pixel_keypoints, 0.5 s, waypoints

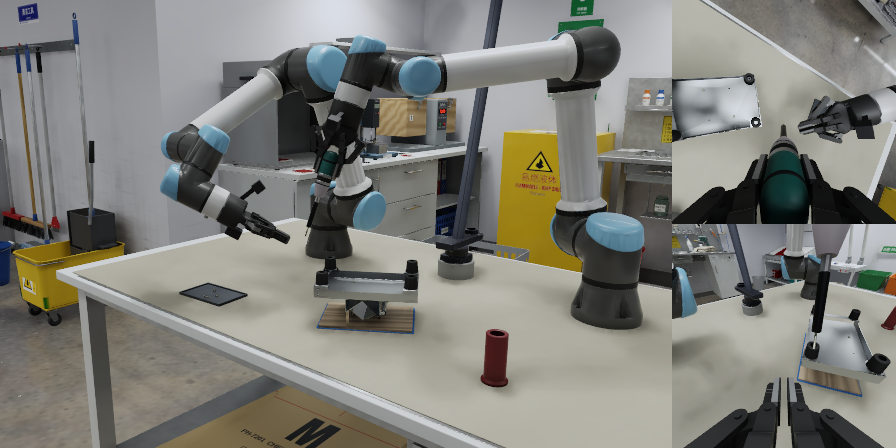R -136 27 1428, 87 45 19, 11 20 -97, 7. L -18 -133 1364, -32 93 18, -92 -35 18, 35. Camera 503, 0 -98 -22

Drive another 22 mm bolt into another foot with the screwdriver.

R383472487423513502426513499 L492338420477419425496424424
